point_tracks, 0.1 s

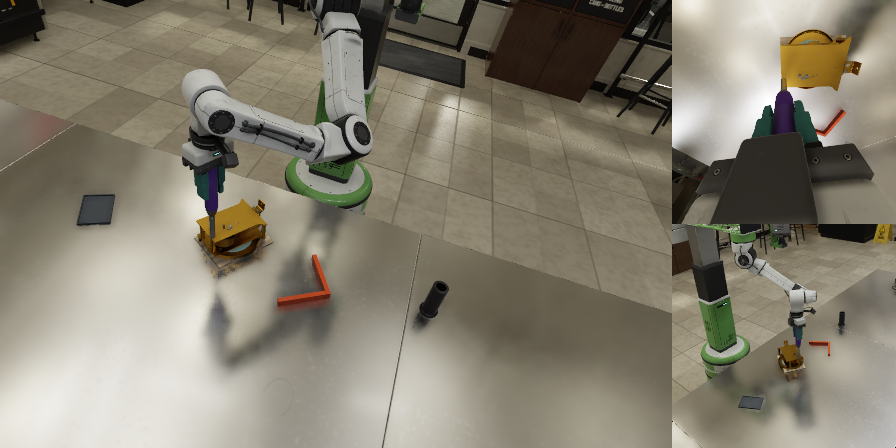R -276 -76 922, -16 72 67, 62 -45 64, 30. Base. Camera 846, 17 -72 -68
0: (207.3, 141.9, 0.841)
1: (200.2, 193.0, 0.906)
2: (218.5, 184.0, 0.938)
base: (0.000, 0.000, 0.000)

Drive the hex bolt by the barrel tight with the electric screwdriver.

0: (207.3, 142.9, 0.843)
1: (205.7, 191.1, 0.917)
2: (213.3, 187.4, 0.930)
